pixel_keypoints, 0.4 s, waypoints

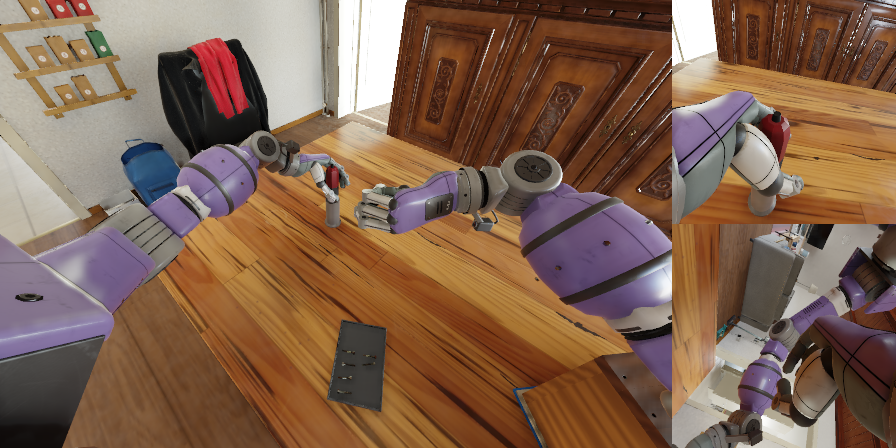R 42 -39 430, -75 -28 60, -64 55 -54, 2, tips 18 34 107, 18 59 108, 6 43 74, -10 41 66. L 8 -90 686, 62 70 35, -38 66 -64, 48, tips 15 -16 124, 24 -78 126, 6 -78 126, -10 -40 66. Base. Head 28 46. Camera 556, 0 -70 -72

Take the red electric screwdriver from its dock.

R596492501t500500500i500500500m500500500r500500500 L472392500498456507506438493t500494500i500509500m501510500r500500500 B500500500
